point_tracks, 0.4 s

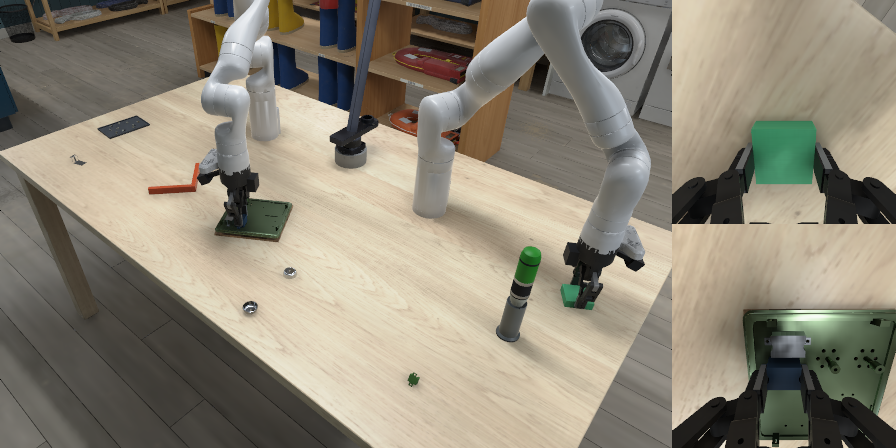R -245 -27 1327, -1 79 61, 17 -60 78, 31. L 533 147 1134, 0 79 61, -18 60 -78, 53. Camera 831, 0 -80 -61
0: (234.2, 172.6, 1.254)
1: (236.1, 218.3, 1.308)
2: (242.4, 206.8, 1.347)
10: (595.0, 248.3, 1.060)
11: (581.4, 302.0, 1.105)
12: (575.3, 278.5, 1.162)

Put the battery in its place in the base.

0: (234.3, 173.0, 1.255)
1: (235.2, 220.4, 1.302)
2: (243.3, 205.4, 1.354)
10: (595.1, 248.3, 1.060)
11: (581.1, 300.4, 1.109)
12: (575.8, 280.1, 1.158)
